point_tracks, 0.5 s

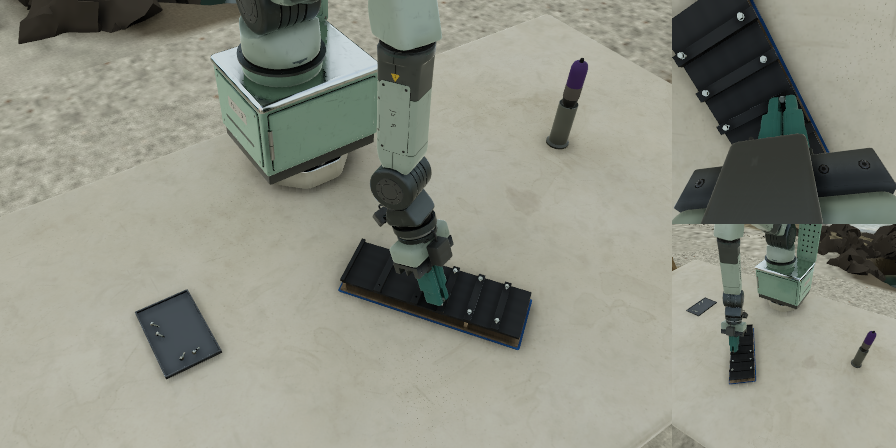R 166 116 1071, 31 82 47, -65 55 -52, 6. Camera 898, -1 -69 -72
0: (417.1, 234.0, 1.014)
1: (439.6, 288.5, 1.078)
2: (430.6, 298.0, 1.064)

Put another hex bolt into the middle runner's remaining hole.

0: (417.0, 235.5, 1.016)
1: (438.4, 290.9, 1.078)
2: (431.5, 298.2, 1.068)
